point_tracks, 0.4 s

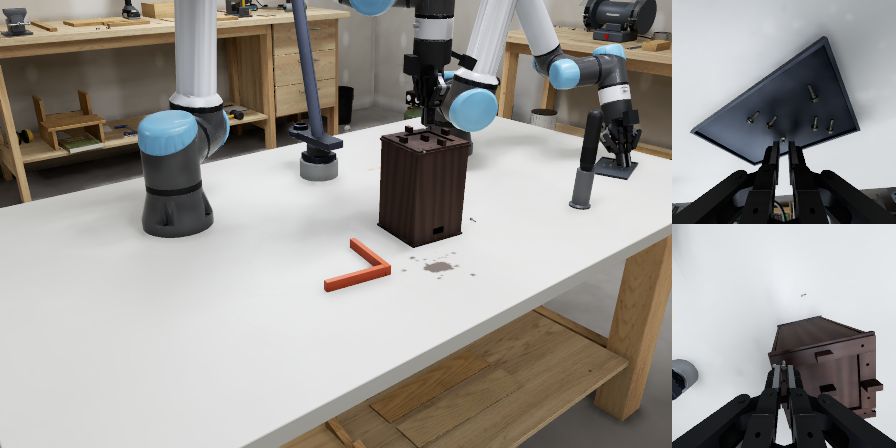R 190 -227 1237, 0 91 42, 30 40 -87, 5. L 765 -175 1602, 15 99 2, 93 -15 33, 10. Camera 544, 0 -91 -42
0: (431.1, 52.4, 1.187)
1: (424.6, 110.9, 1.248)
2: (429.9, 113.8, 1.226)
10: (616.1, 112.5, 1.599)
11: (626.7, 156.6, 1.607)
12: (618.0, 157.9, 1.597)

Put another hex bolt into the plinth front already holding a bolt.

0: (432.1, 52.9, 1.188)
1: (425.4, 111.3, 1.249)
2: (431.1, 114.4, 1.226)
10: (615.4, 114.5, 1.602)
11: (625.4, 158.6, 1.608)
12: (618.2, 159.7, 1.600)
